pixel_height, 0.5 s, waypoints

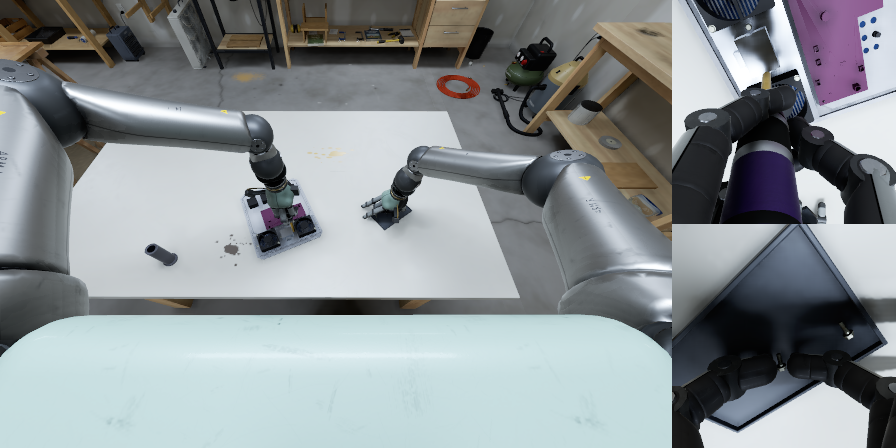R 196 743 478, -8 99 13, -100 -8 0, 5, tips 0 -14 128, 23 84 143, 0 10 130, -23 88 141. L -155 615 400, 3 100 7, 0 -7 100, 24, tips 0 8 144, 23 -2 147, 0 -33 146, -23 10 140. Base. Head 0 60. Camera 750, 0 87 50, 100 0 0

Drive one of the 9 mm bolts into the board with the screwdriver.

R386207034502476495502t500500500i500510493m500503500r500506496 L288210133500501500486t500481490i500501500m500527491r500501499 B500499500
